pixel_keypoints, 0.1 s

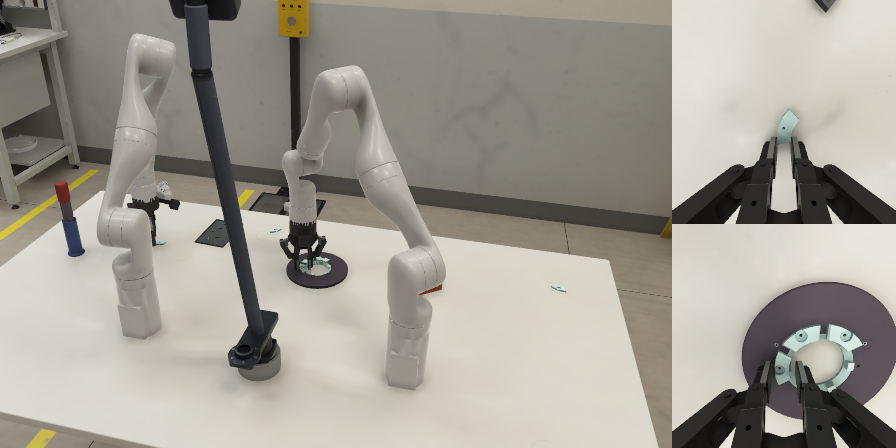R -93 108 1741, -2 87 49, 98 -7 16, 26. L -563 41 1860, -2 87 49, 39 46 -80, 15. Camera 991, 2 -87 -49

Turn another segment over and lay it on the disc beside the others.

R466499500459555500475553500 L311466500316520502315515498
